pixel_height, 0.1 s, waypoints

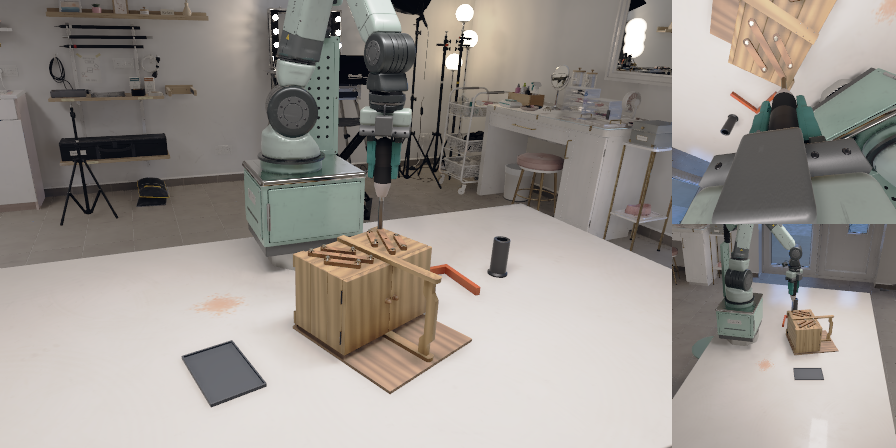R 98 257 983, 0 100 0, -98 0 19, 35. Camera 549, 1 35 94, 100 -2 0

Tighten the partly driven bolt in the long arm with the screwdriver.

R382165302500502500465
